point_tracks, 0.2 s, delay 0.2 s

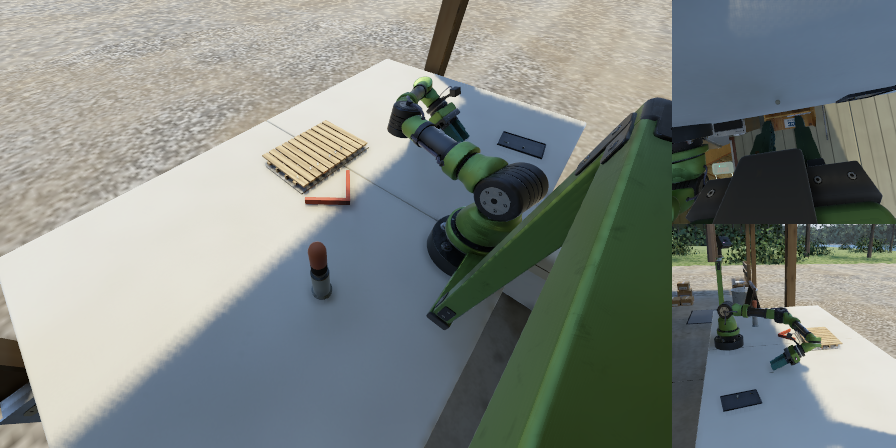R 433 -295 831, 61 79 1, 72 -56 42, 30. Camera 1297, 0 -59 -80
0: (439.1, 110.2, 0.830)
1: (456.5, 140.8, 0.820)
2: (463.8, 134.9, 0.841)

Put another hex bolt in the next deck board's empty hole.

0: (436.7, 115.7, 0.842)
1: (455.3, 144.8, 0.837)
2: (460.2, 140.5, 0.852)
